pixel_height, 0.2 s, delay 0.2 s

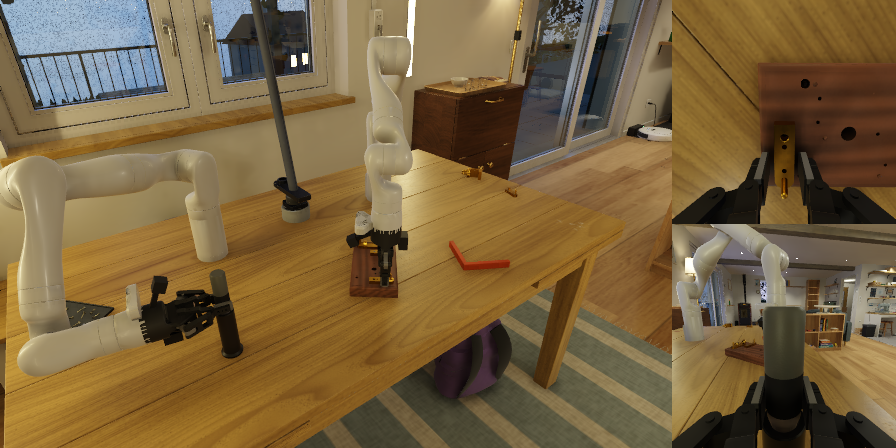R -259 550 682, 91 -1 42, 42 -1 -91, 31. L 106 630 882, 0 100 -1, 8 1 100, 27. Camera 687, -1 48 88, 100 3 0

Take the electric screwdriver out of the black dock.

R218302137500500500490 L384272061500500500505
